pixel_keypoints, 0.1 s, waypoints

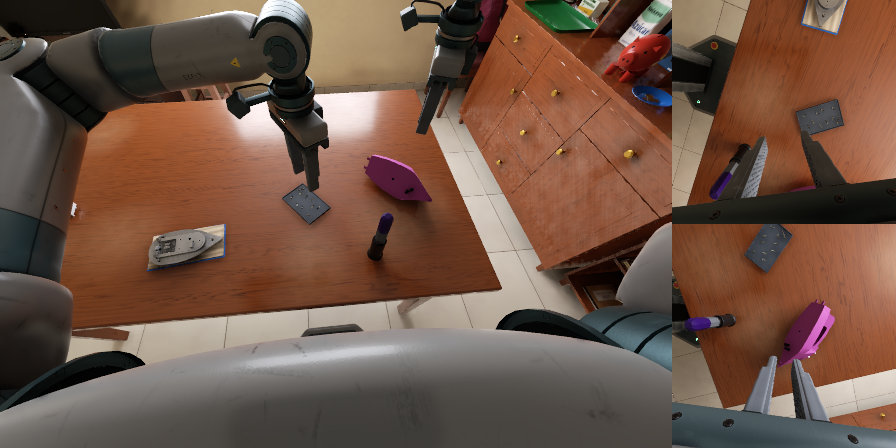R 204 -234 560, 0 50 86, 30 -82 48, 23. L -67 -106 533, 0 51 86, -57 -71 42, 52. Base. Camera 683, 0 -50 -86

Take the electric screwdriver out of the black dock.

R605268500585358500587341500 L493369473491418484497455472 B500500500
